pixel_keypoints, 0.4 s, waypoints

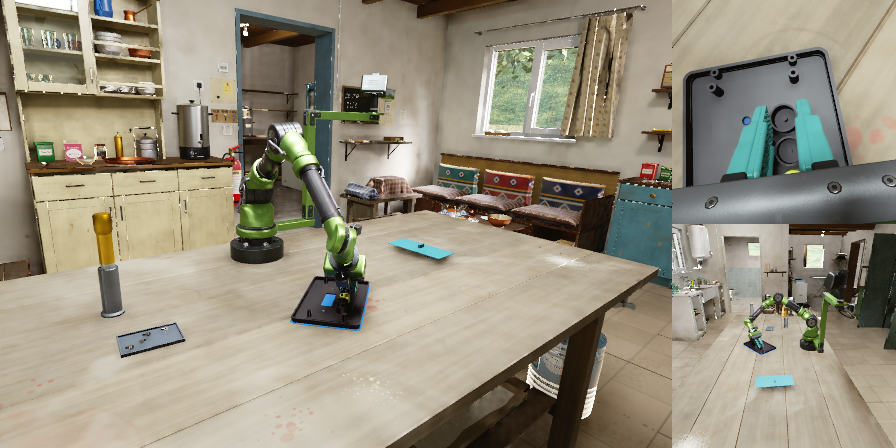R 30 155 1025, 9 55 83, 99 7 -15, 24. Camera 438, 3 -97 -25

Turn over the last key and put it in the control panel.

R507557501506590499514591502
